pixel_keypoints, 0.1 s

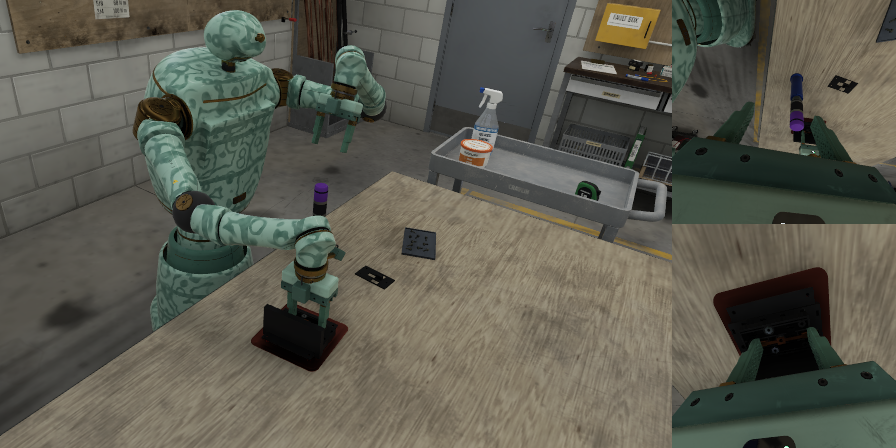R -62 205 1098, -8 86 51, 88 30 -36, 63. L -16 -213 1343, -26 94 21, 84 33 -43, 80. Base. Camera 784, 9 -86 -50

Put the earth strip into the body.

R474573500455630499486649501 L505312500509386500477372500
